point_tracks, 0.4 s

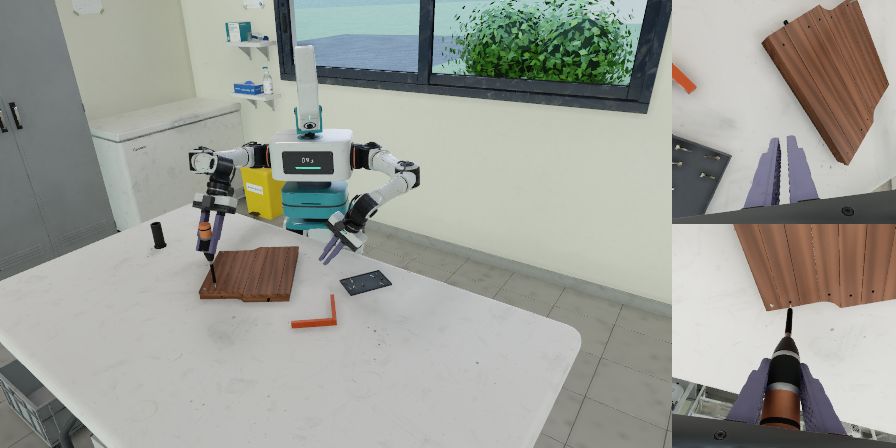R -397 75 1464, -17 98 -7, 92 13 -37, 36. L -37 117 1586, -49 66 56, -72 -67 16, 10. Base. Camera 875, -4 -90 -44
0: (212.7, 209.1, 1.473)
1: (197.8, 246.2, 1.474)
2: (212.8, 249.0, 1.453)
10: (342.0, 234.7, 1.518)
11: (320.7, 255.1, 1.589)
12: (327.1, 261.2, 1.584)
base: (0.000, 0.000, 0.000)

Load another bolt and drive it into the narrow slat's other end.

0: (212.8, 208.6, 1.472)
1: (202.6, 246.6, 1.467)
2: (207.9, 247.6, 1.459)
10: (348.8, 232.4, 1.511)
11: (333.8, 259.8, 1.574)
12: (342.4, 262.7, 1.575)
